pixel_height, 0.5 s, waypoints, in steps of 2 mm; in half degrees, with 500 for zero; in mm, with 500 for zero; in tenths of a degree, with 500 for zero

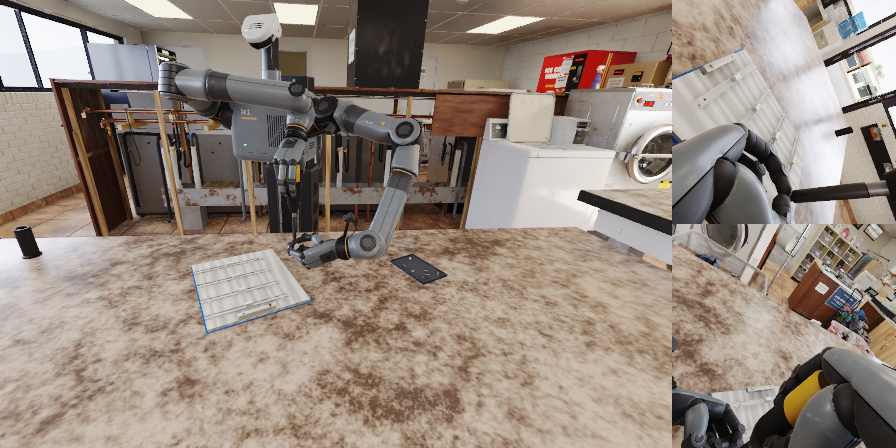R -106 235 797, 1 100 -5, -27 -5 -96, 27, tips 17 27 123, 26 70 124, 6 70 124, -14 42 56. L -109 387 796, -70 -3 71, 64 -46 62, 0, tips 17 -39 107, 24 -51 109, 6 -44 70, -13 -41 62. Base. Camera 1245, 1 38 92, 100 -2 0

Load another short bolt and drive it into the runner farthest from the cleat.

R293189505500496500485t504534486i500484495m499483493r500500500 L293240430t500499500i500502499m500500501r500500500
